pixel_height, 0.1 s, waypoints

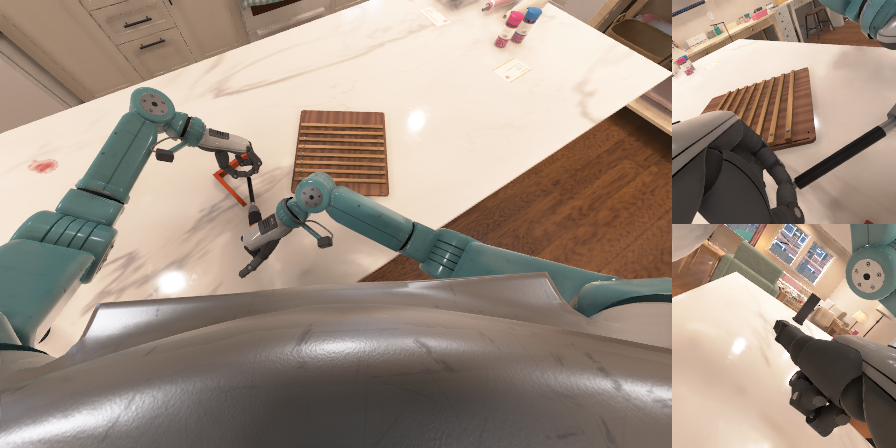R -175 524 129, -25 94 -23, -91 -31 -28, 0, tips 65 95 79, 22 38 60, 5 36 57. L -226 498 337, 17 94 -29, -93 5 -36, 0, tips 18 -39 106, 19 -51 108, 7 -45 63. Base. Head -4 68. Camera 549, 0 93 38, 100 0 0

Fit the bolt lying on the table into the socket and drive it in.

R262255025500500500500t498501500i500502500m500504499 L251176047498501506500t501496499i501505497m500501501 B500500500 E503500
